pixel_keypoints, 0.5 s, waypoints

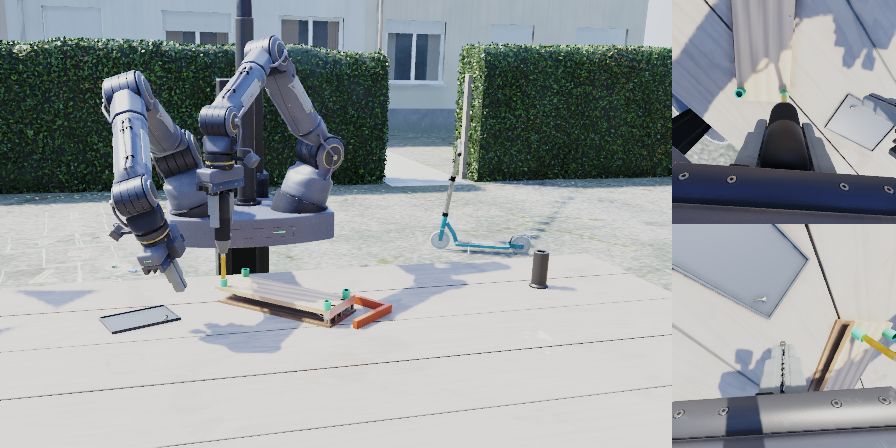R -330 129 1382, 27 82 51, 18 -56 81, 2. L -261 -9 1489, -1 97 23, -52 19 -83, 36. Base. Camera 538, 2 -97 -23

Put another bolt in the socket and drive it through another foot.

R332525501360585513365577505 L384418501380498506392493497 B500500500
